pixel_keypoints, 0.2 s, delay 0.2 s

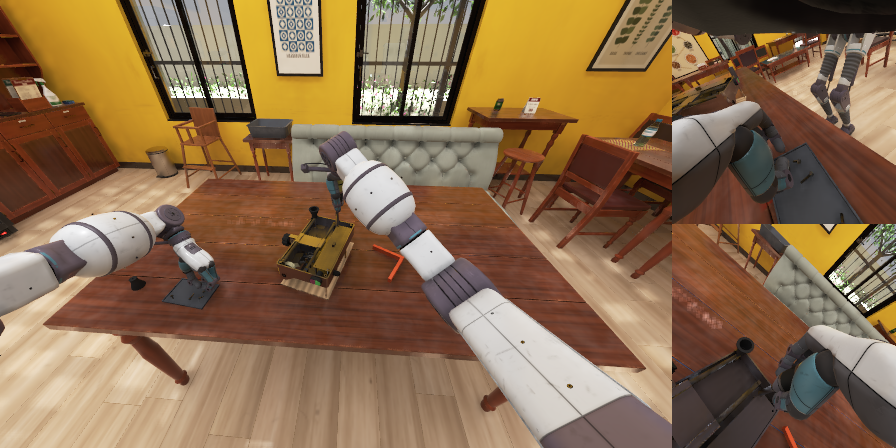R 7 -76 824, 10 82 56, 0 -56 83, 22, tips 21 32 152, 33 75 154, 8 73 154. L -443 216 750, 0 92 38, -95 -11 28, 2, tips 24 -42 133, 27 -74 136, 9 -55 92. Base. Head 0 38. Camera 662, 0 -79 -62

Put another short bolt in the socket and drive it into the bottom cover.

R499424502502472510502467494t504521494i498487495m501496498 L359548501366593499369595502t500500500i500500500m500500500 B500500500 E499501
